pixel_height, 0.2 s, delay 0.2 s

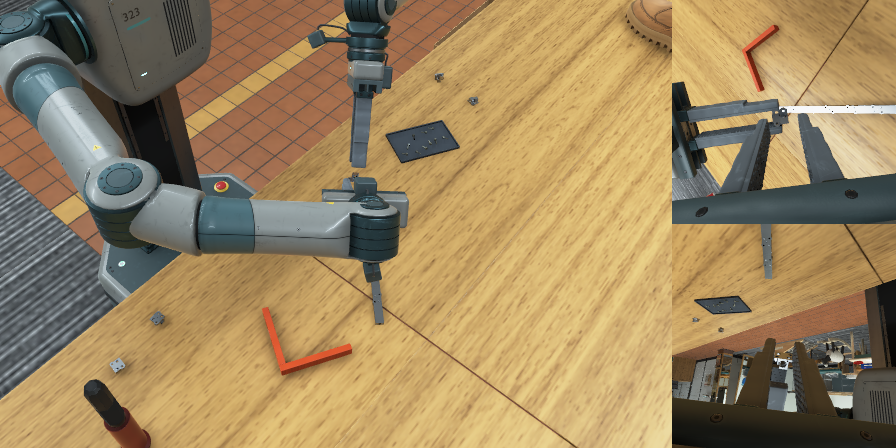R 39 804 703, -5 58 81, -100 -7 -2, 21. L 42 775 744, -6 82 -57, -5 57 82, 34. Base. Camera 1020, 0 79 61, 100 0 0

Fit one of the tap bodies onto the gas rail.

R356185217501502502479 L357157245 B500500500
